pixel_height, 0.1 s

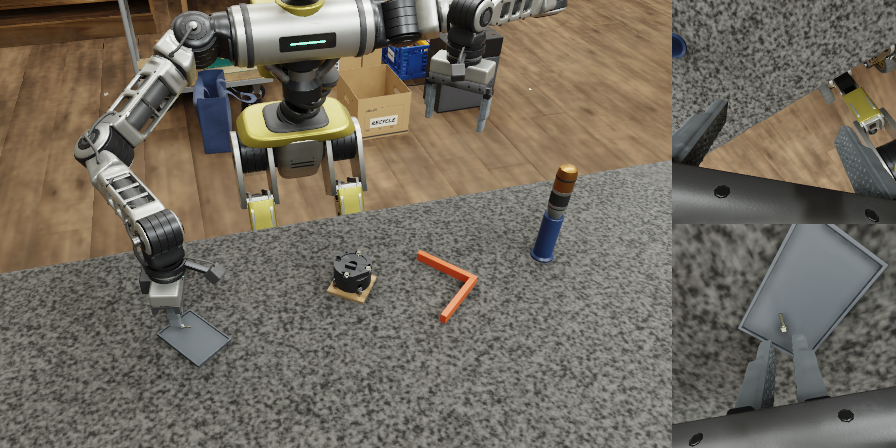R -283 802 705, -6 100 6, 9 7 -99, 16. L 238 573 1019, 0 100 0, -86 0 51, 96. Base. Camera 842, 0 64 77, 100 -1 0

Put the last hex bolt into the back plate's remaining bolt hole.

R177320026500499500497 L454117268 B500500500
